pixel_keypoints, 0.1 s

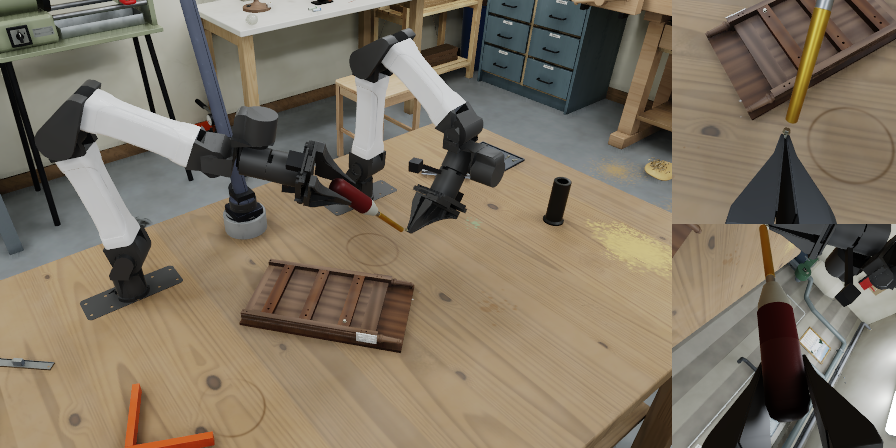R 21 -58 1036, 97 23 0, 21 -92 33, 35. L 156 7 1169, -42 91 6, -58 -32 75, 2. Camera 782, -2 -82 -58

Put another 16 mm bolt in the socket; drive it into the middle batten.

R447430500507470501513434499 L596426499569503497574506501
